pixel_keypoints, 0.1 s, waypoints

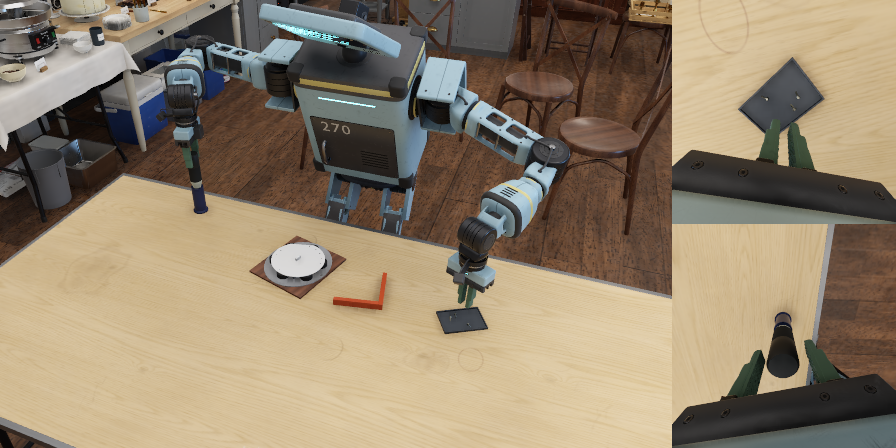R -447 -203 1832, 1 81 58, 11 -58 81, 56. L 332 196 1509, 0 82 58, -69 -42 59, 13. Base. Camera 1090, 0 -81 -58

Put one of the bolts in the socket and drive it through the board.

R352361509354421510360405506 L632561497620608501630622494 B500500500
